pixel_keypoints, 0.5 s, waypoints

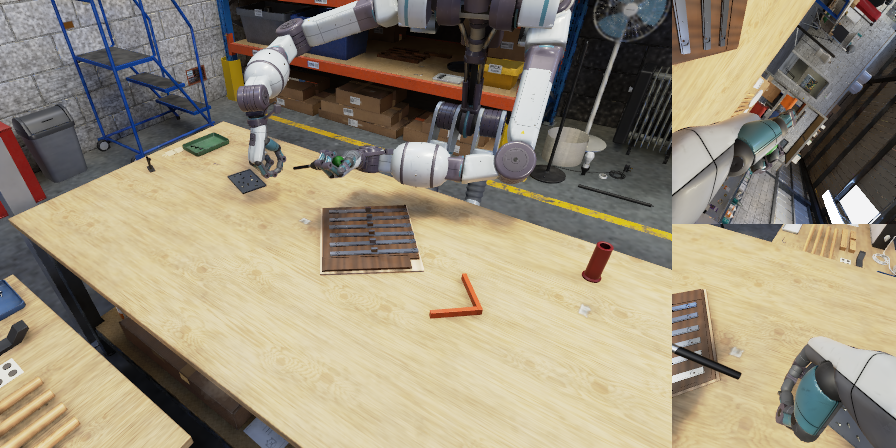R -192 -183 1469, 54 52 66, -55 81 -20, 0, tips 24 49 133, 28 65 135, 9 55 84. L -36 -228 1220, -53 -51 -67, 40 -85 34, 0, tips 85 -117 98, 32 -63 101, 7 -58 96. Base. Camera 844, -3 -80 -60

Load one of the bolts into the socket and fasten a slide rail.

R431377474455413473451420472t500502498i501499499m500500500 L508416500488374499485382499t498499500i500501497m500500497 B500500500
